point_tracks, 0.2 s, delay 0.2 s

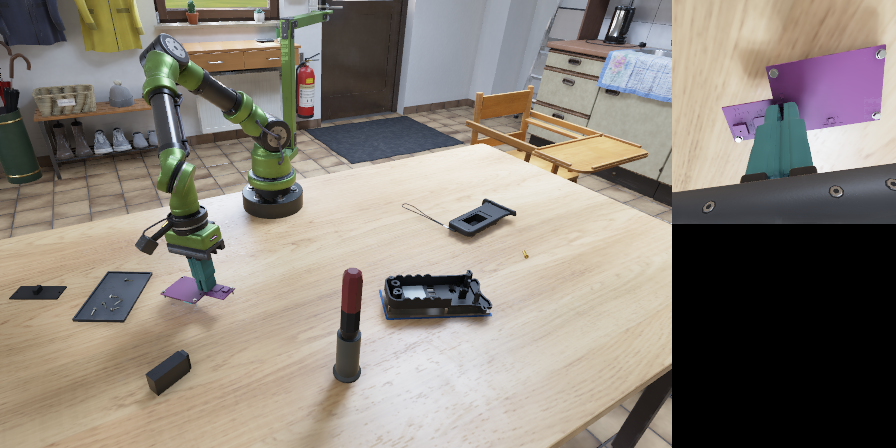R -251 113 820, 9 88 46, -90 -13 41, 3. Camera 584, 3 -86 -52
0: (190.0, 227.1, 0.764)
1: (210.0, 282.6, 0.815)
2: (200.8, 280.4, 0.824)

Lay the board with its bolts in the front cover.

0: (197.1, 181.5, 0.764)
1: (215.1, 242.0, 0.806)
2: (209.3, 239.7, 0.819)
